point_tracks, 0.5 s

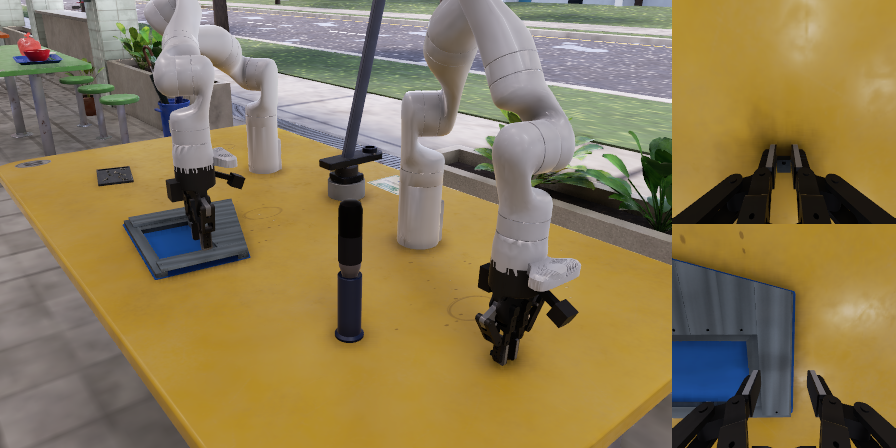R -268 20 1147, 1 92 38, 50 33 -80, 51. L 258 185 871, 0 92 39, -82 22 -53, 16. Camera 536, 0 -92 -39
0: (194.3, 175.7, 1.101)
1: (195.0, 227.2, 1.175)
2: (205.9, 239.4, 1.118)
10: (514.9, 274.8, 0.825)
11: (497.2, 349.0, 0.862)
12: (513.0, 341.2, 0.881)

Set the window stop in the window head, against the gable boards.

0: (193.7, 172.9, 1.099)
1: (195.0, 225.2, 1.170)
2: (204.9, 236.2, 1.119)
10: (515.2, 270.9, 0.823)
11: (499.1, 344.8, 0.862)
12: (511.9, 338.4, 0.877)
